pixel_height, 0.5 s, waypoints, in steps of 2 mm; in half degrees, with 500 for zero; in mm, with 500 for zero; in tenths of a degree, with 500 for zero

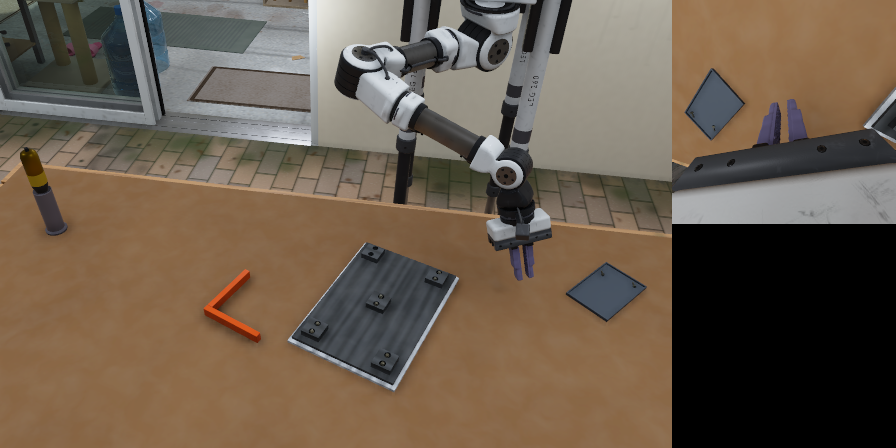R 384 844 859, 23 93 -27, -97 20 -15, 11. Base. Camera 1671, 1 64 77, 100 -1 0

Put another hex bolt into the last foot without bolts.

R600265402541522521500 B500500500
